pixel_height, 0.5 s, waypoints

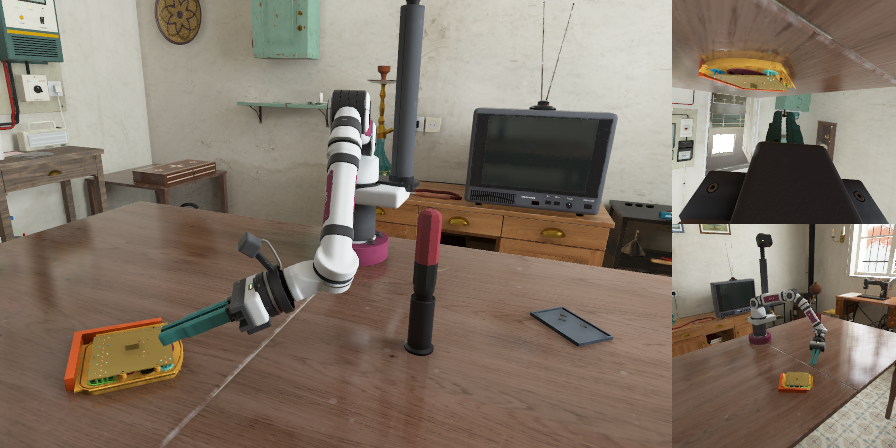R -221 337 549, -92 37 -14, 15 1 -99, 6. Camera 416, 1 30 95, 100 -2 0

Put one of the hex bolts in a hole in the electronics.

R160350042497500512494
